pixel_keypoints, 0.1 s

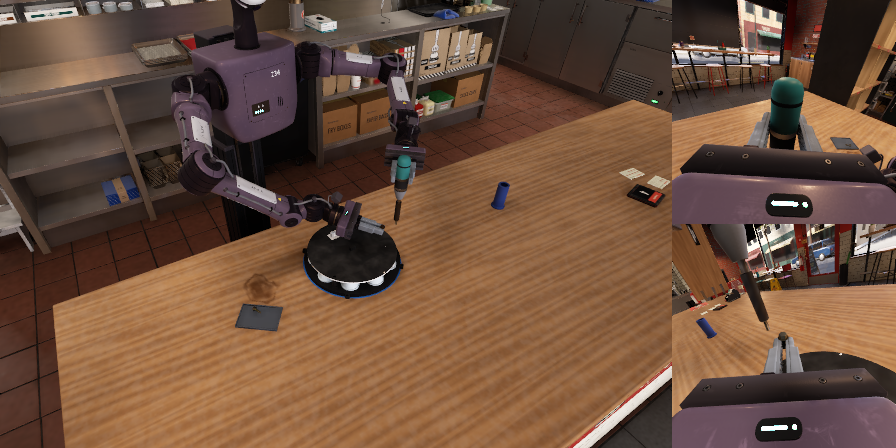R 130 15 1236, 95 30 -8, -29 73 -62, 5. L 177 -124 1125, -19 70 -69, -98 -13 14, 36. Base. Camera 928, 0 -77 -64

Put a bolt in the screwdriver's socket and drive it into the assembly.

R509490506548502507548508510 L568392501560429498568431503 B500500500
